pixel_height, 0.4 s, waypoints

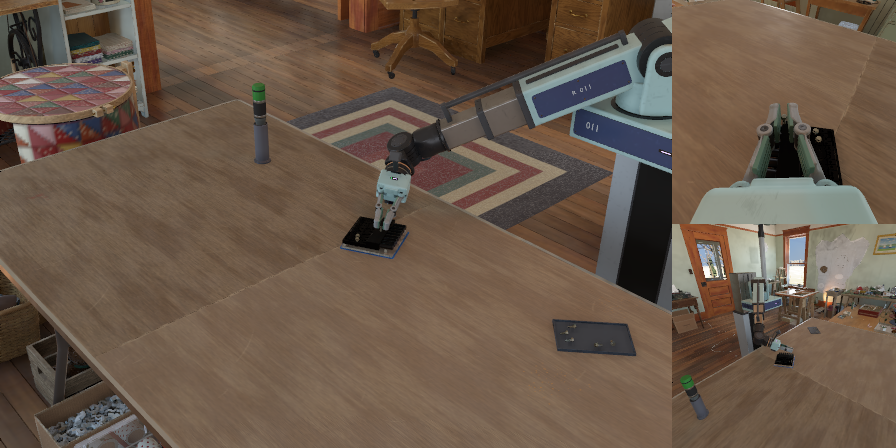R 98 963 1666, -27 35 -90, -96 -11 25, 8. Base. Camera 1040, 0 50 86, 100 1 0

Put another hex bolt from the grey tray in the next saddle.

R360219056483512496499 B500499500
